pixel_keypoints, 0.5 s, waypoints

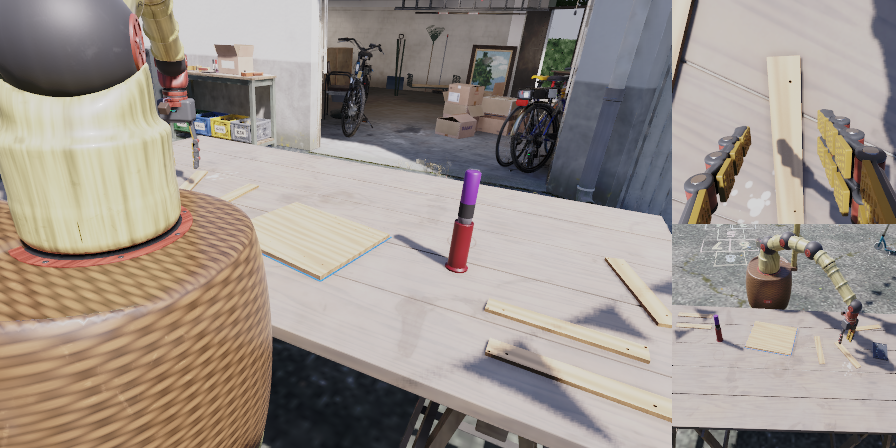R -453 -185 1219, -4 91 41, -100 -3 -2, 62. Base. Camera 437, 4 -91 -41

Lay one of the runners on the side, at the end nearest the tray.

R346375539362433537338433537
